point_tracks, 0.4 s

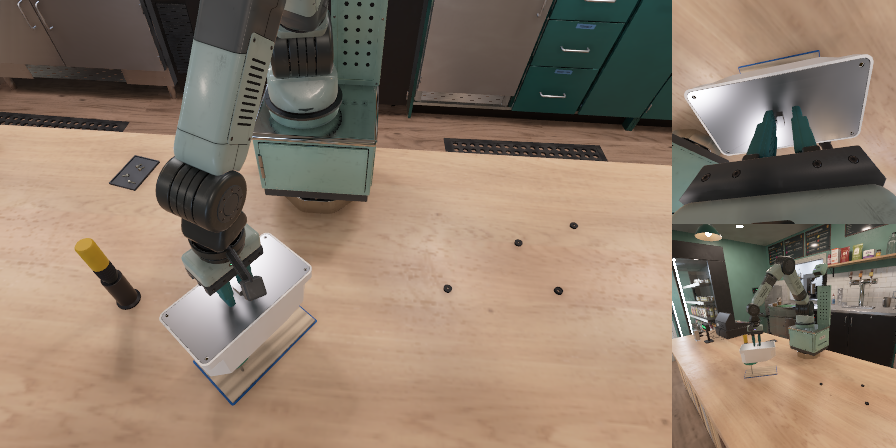R -156 101 621, -4 61 79, -67 57 -47, 24. Camera 756, 1 -63 -78
0: (219.8, 244.2, 0.526)
1: (245.7, 279.1, 0.631)
2: (223.2, 297.7, 0.610)

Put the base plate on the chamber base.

0: (222.2, 237.4, 0.517)
1: (249.0, 272.1, 0.624)
2: (224.0, 293.3, 0.601)
